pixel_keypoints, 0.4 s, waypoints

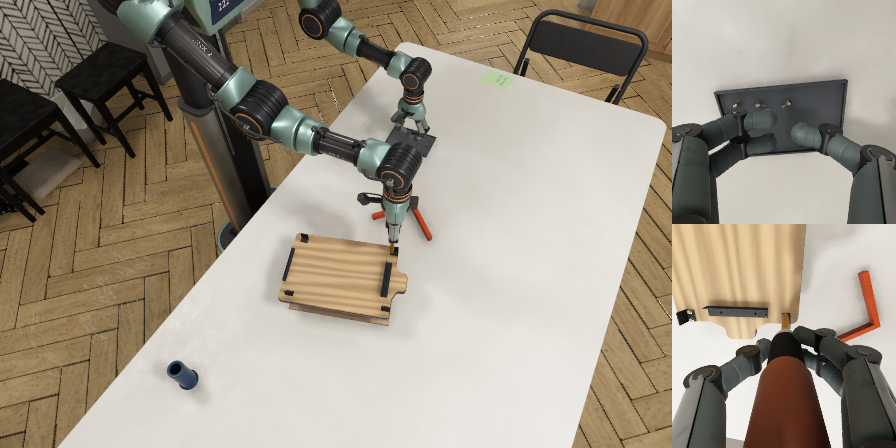R 136 15 1047, 6 53 85, 11 -84 52, 18, tips 0 -18 145, 12 16 146, -12 18 146. L 234 -287 1428, 5 55 83, -81 -47 35, 11, tips 0 15 129, 12 -14 130, -12 -13 131. Base. Camera 1088, -5 -56 -83

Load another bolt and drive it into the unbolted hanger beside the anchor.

R559465500556515504556502497t500532482i500475488m500473488 L574323500568364499574368501t500499500i500500500m500500500 B500500500
